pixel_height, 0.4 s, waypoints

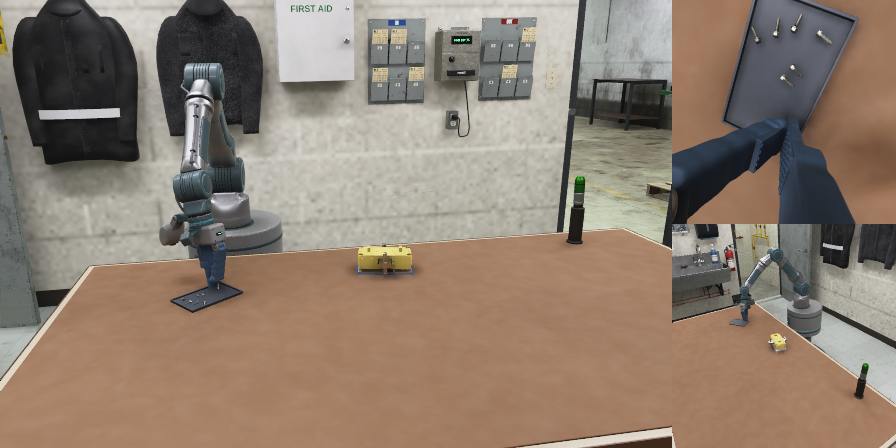R -321 529 1301, 17 98 -13, -77 21 60, 0. Base. Camera 550, -1 28 96, 100 2 0

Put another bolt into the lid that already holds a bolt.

R213275037514503518509 B500500500
